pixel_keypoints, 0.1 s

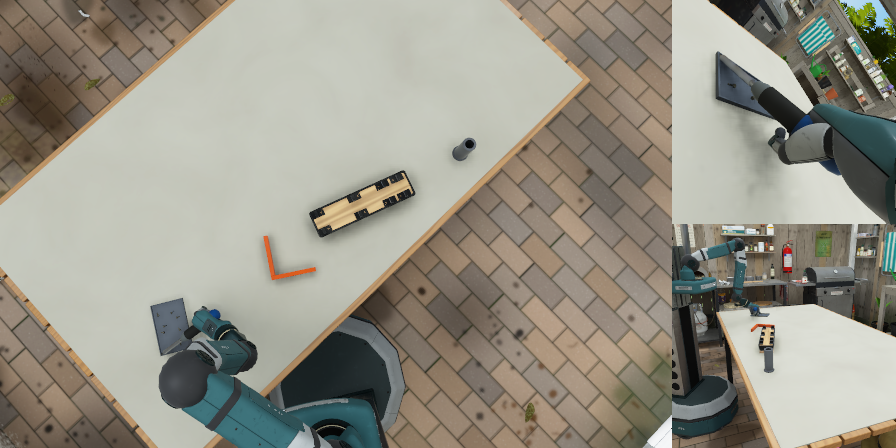R -366 258 1350, -13 -16 98, -86 -48 -19, 0, tips 36 62 103, 20 35 71, 5 35 70. Base. Camera 1386, 1 -11 -99

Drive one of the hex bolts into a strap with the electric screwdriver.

R367657502375633501369628500t498503499i502510486m501509483 B500500500
